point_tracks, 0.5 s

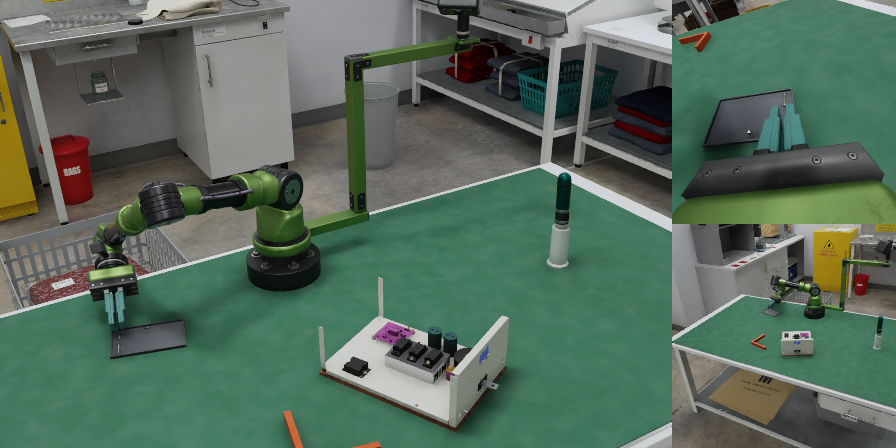R -447 199 1557, 24 77 -59, -97 15 -20, 8. Camera 905, -4 -89 -46
0: (111.7, 272.9, 1.627)
1: (123.1, 319.4, 1.559)
2: (108.8, 321.9, 1.554)

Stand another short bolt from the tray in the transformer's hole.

0: (113.6, 278.4, 1.628)
1: (125.2, 325.3, 1.561)
2: (110.4, 327.3, 1.553)
